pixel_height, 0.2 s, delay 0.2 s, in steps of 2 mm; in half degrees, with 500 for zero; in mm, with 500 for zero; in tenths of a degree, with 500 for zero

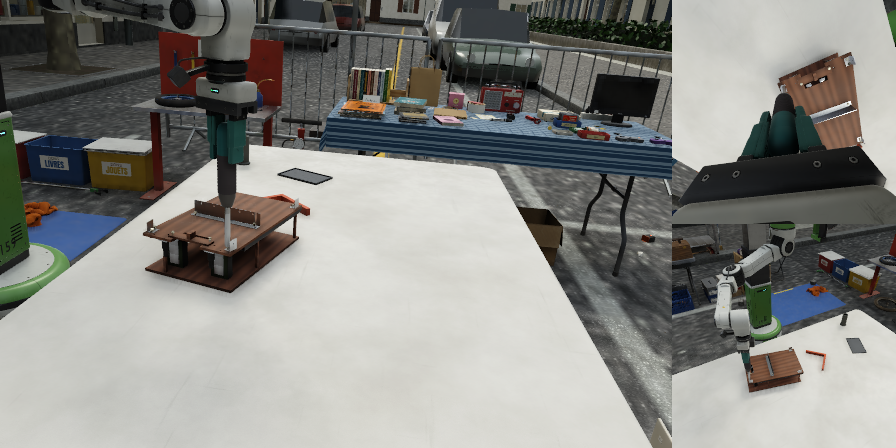R -171 244 926, 0 100 0, -83 0 56, 32. Base. Camera 1266, 2 36 93, 100 -7 0

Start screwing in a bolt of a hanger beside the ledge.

R225151512500510500468
